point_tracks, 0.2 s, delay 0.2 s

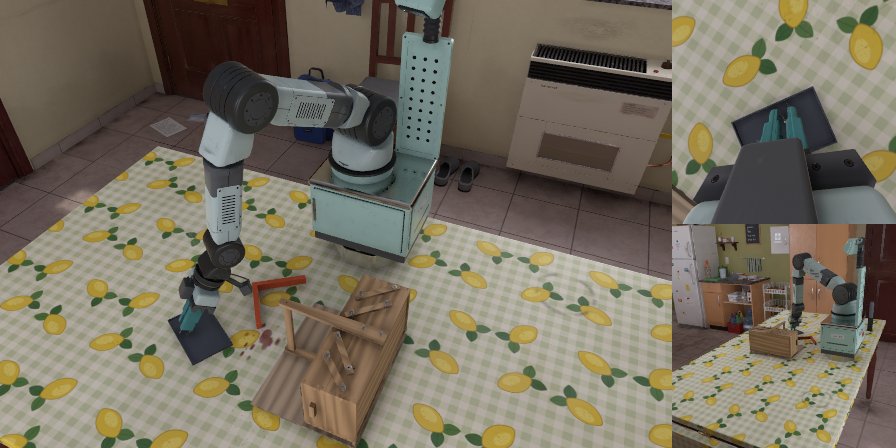R -333 218 1202, -46 78 43, -35 -60 72, 12. Camera 1735, -2 -76 -64
0: (205.3, 281.2, 1.151)
1: (187.4, 325.8, 1.190)
2: (185.3, 315.4, 1.214)

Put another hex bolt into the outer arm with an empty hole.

0: (205.7, 276.9, 1.166)
1: (189.7, 325.7, 1.191)
2: (183.8, 316.7, 1.211)
